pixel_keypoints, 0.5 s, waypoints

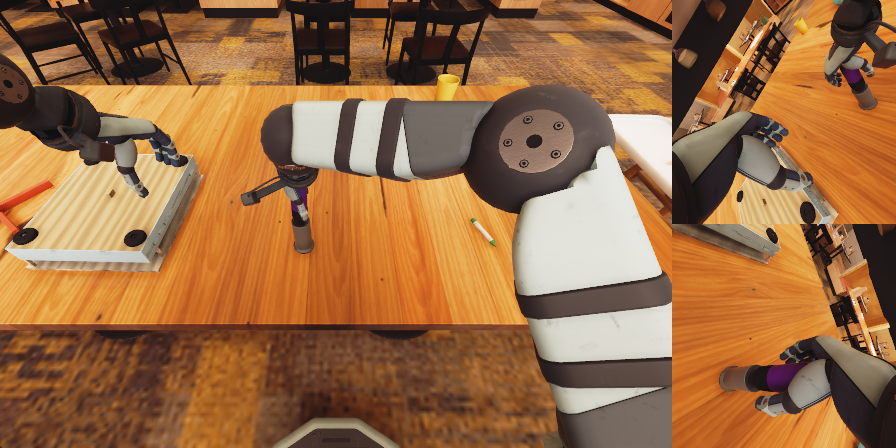R -73 -38 588, 15 68 72, -34 -64 68, 58, tips 13 4 105, 18 74 105, 3 75 105, -11 75 102. L -270 -75 446, 0 64 77, -26 75 -61, 58, tips 13 -4 105, 18 -74 105, 4 -75 105, -10 -75 102. Base. Head 0 50. Camera 556, 0 -64 -77

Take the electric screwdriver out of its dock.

R447408525469500519458462524t500500500i500499500m500500501r500499500 L275310499305450499337401499i500500500m500500500r500500500
